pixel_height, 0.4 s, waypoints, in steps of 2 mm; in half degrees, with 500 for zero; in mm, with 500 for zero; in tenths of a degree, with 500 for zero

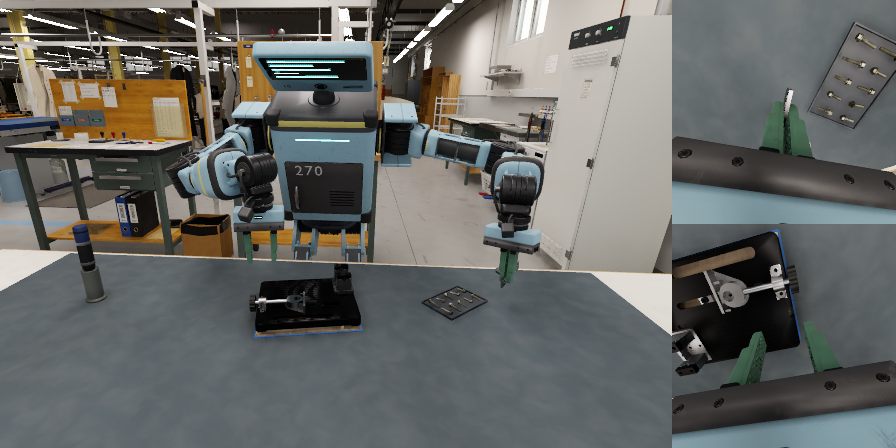R -172 366 795, 0 100 0, -99 0 -12, 45. L 413 408 786, 0 99 -11, -69 8 72, 4. Base. Camera 1271, 0 33 94, 100 -1 0

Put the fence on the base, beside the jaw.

R220256455500500500500 L464271436508549497496 B500500500
